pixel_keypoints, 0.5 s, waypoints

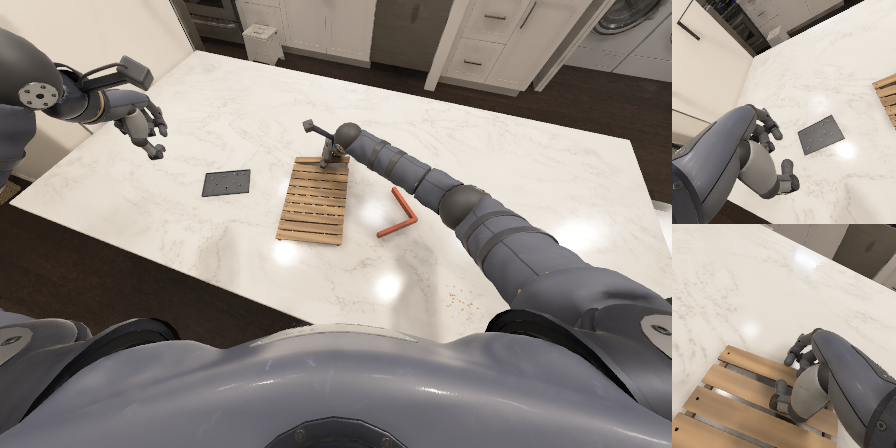R -46 -215 764, -38 46 80, 10 -84 53, 12, tips 18 28 106, 18 65 108, 6 45 63, -10 44 56, -22 42 51. L -341 -157 447, 0 47 89, 23 86 -45, 18, tips 17 -24 106, 17 -70 108, 6 -44 74, -10 -40 66, -22 -39 59. Base. Camera 595, 0 -47 -89

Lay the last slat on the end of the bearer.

R499368511485411514486404506t500504498i501495498m500500501r500500500l500500500 L276290500328389503330373497t500500500i500500500m500500500r500500499l500500500 B500500500
